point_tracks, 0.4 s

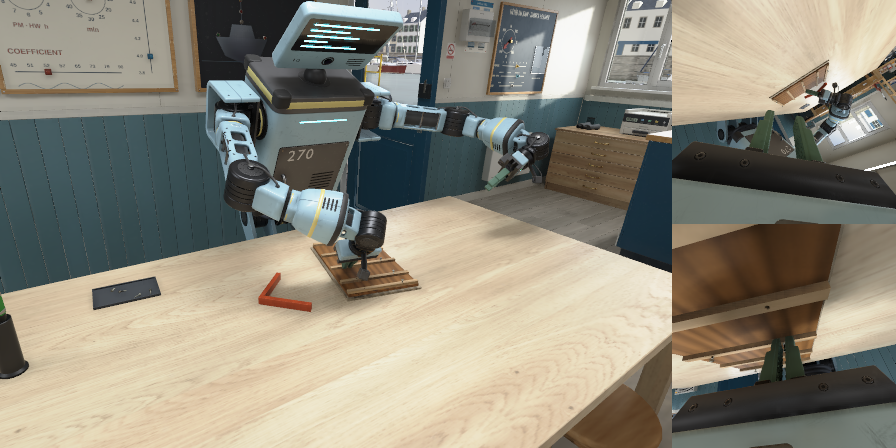R 32 110 1157, -25 46 85, -94 11 -33, 6. L 504 -128 1348, -78 62 -10, -9 -27 -96, 28. Base. Camera 1321, 3 -93 -37
0: (359.1, 244.5, 1.055)
1: (350.8, 261.8, 1.161)
2: (342.1, 263.2, 1.153)
10: (516.9, 161.4, 1.360)
11: (491.9, 181.0, 1.325)
12: (488.0, 186.3, 1.371)
base: (0.000, 0.000, 0.000)

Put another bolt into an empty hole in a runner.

0: (359.1, 244.5, 1.055)
1: (353.2, 261.5, 1.164)
2: (339.6, 263.7, 1.150)
10: (516.9, 161.5, 1.360)
11: (491.9, 181.0, 1.325)
12: (487.9, 186.4, 1.371)
